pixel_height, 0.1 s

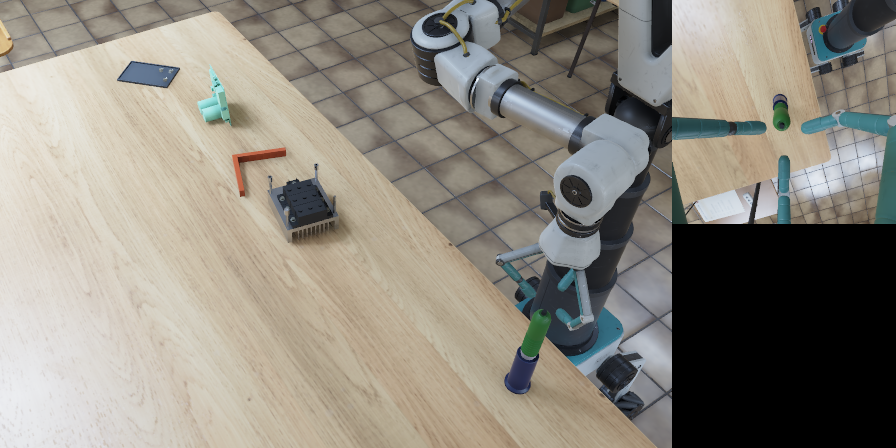R 354 908 694, 4 100 4, 96 -3 -26, 47, tips 0 -30 168, 26 15 168, -26 15 168. Base. Camera 1141, 1 72 69, 100 -1 0

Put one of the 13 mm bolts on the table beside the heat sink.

R550296259501500500501t500500500i500500500m500500500 B500500500
